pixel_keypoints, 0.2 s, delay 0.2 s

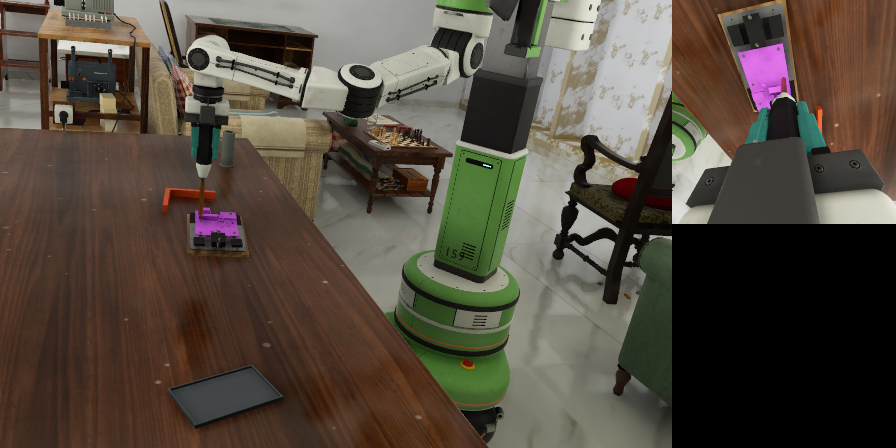R -303 -165 1512, -13 92 36, -97 -4 -24, 34. Base. Camera 629, 13 -92 -36

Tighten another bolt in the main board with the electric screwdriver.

R372319505373396502365396508
